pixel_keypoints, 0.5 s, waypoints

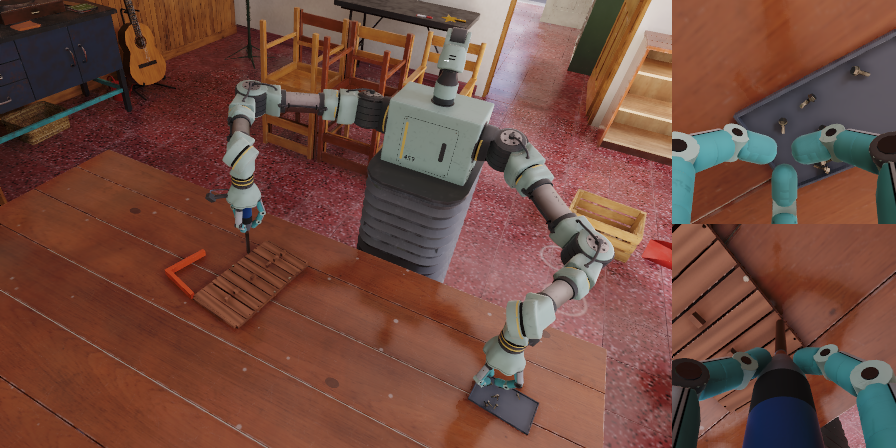R -266 0 1318, -8 75 66, 20 -64 74, 21, tips 0 -19 146, 15 8 146, -19 8 146. L 380 384 1099, -8 77 63, 83 40 -38, 14, tips 0 15 133, 13 -7 132, -13 -7 132. Base. Camera 997, 8 -77 -64

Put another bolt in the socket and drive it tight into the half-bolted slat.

R407453502408504506411496498t498521488i480489487m528481478 L668688500660738499645725501t500500500i500500500m500500500 B500500500
